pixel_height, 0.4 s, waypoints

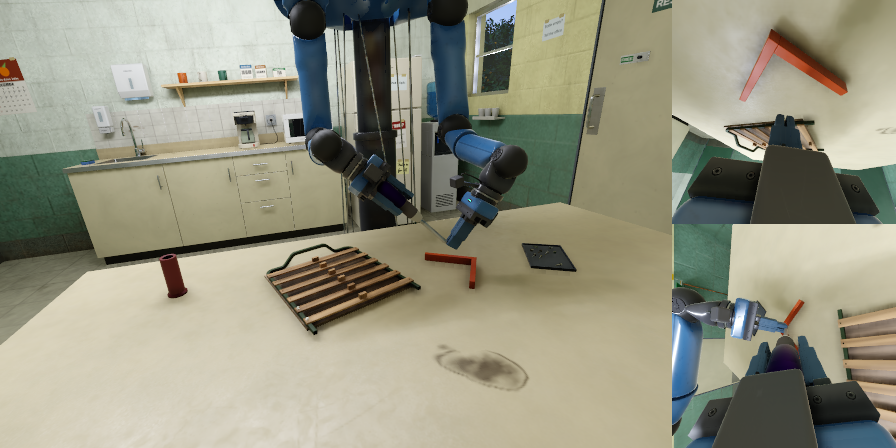R 139 216 727, 75 63 -19, -64 63 -44, 40. L 266 329 730, -53 85 0, -1 -1 -100, 2. Base. Camera 412, -3 33 94, 100 8 0

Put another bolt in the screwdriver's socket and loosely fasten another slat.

R401202196525525500490 L452241084500500500498 B500500500
